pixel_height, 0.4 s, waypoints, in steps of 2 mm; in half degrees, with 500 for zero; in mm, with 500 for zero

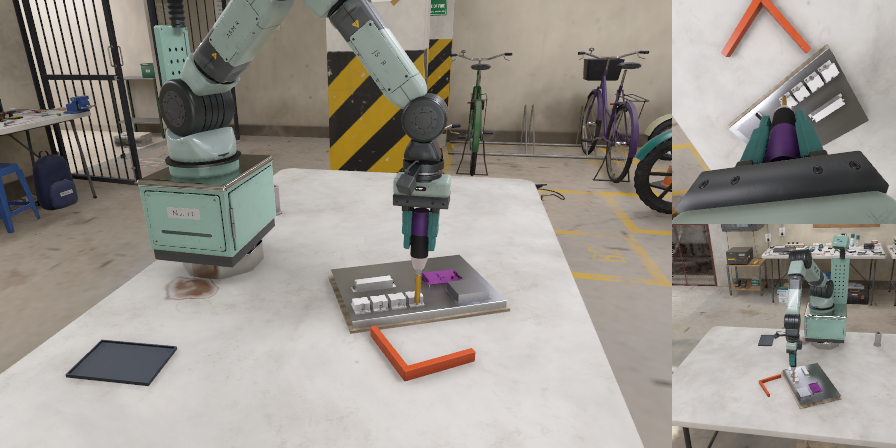R 144 352 779, 0 100 -1, -96 0 28, 33. Camera 1271, -1 37 93, 100 2 0

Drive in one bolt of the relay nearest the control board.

R418241459500500501467
